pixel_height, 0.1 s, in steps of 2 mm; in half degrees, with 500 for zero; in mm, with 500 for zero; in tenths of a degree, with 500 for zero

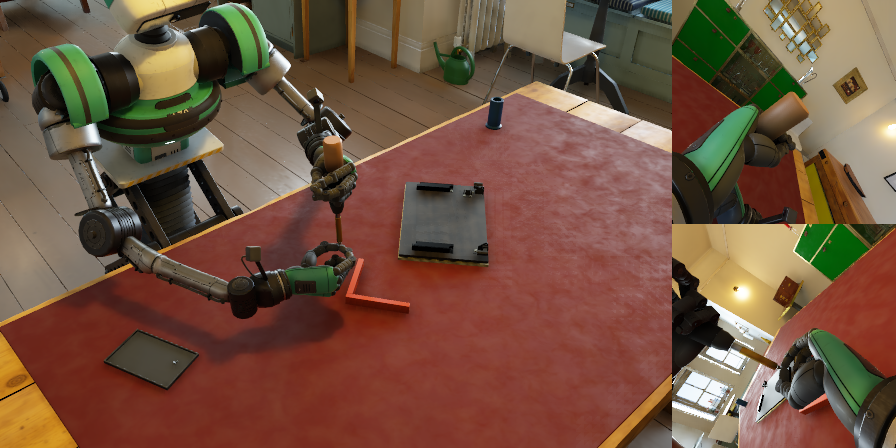R 13 817 1083, 49 -11 86, 87 3 -49, 0, tips 17 39 106, 19 51 108, 6 44 70, -10 41 63, -21 40 57. L -33 648 1018, -44 5 -89, -89 4 45, 0, tips 15 -49 121, 23 -43 123, 5 -46 123, -9 -33 64, -21 -36 65. Base. Camera 1720, 0 58 82, 100 0 0

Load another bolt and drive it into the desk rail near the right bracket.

R341244452500500500501t500502500i500499499m500500500r500500500l500500500 L316189536501500500500t494487493i495510494m500512492r500496496l500497494 B500500500
